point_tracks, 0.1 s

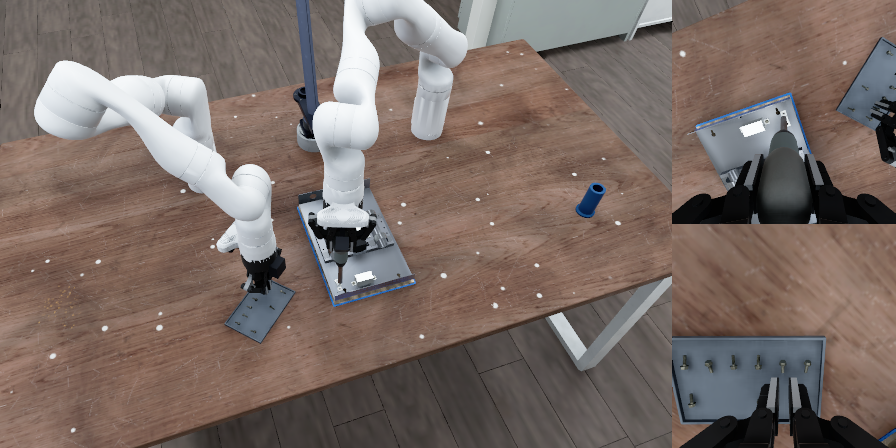R -161 135 1228, -1 62 78, 47 -69 55, 8. L 11 36 1119, -1 63 78, -100 -2 0, 34. Camera 1096, 1 -62 -78
0: (258.1, 252.3, 1.134)
1: (260.1, 287.9, 1.221)
2: (266.9, 278.6, 1.236)
10: (341.9, 202.0, 1.025)
11: (327.2, 240.1, 1.119)
12: (353.7, 240.7, 1.119)

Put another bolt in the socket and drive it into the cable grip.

0: (258.1, 252.3, 1.134)
1: (260.0, 288.1, 1.220)
2: (267.1, 278.4, 1.236)
10: (342.0, 201.6, 1.025)
11: (335.6, 240.0, 1.118)
12: (345.4, 240.3, 1.118)
